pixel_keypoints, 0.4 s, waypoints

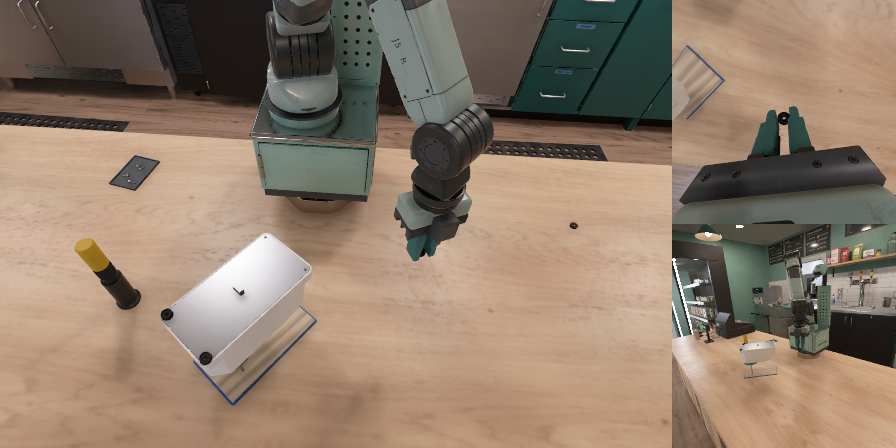R 139 39 652, 0 63 78, 94 -26 21, 17. Camera 756, 1 -63 -78

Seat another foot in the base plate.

R496459447486538459505536450
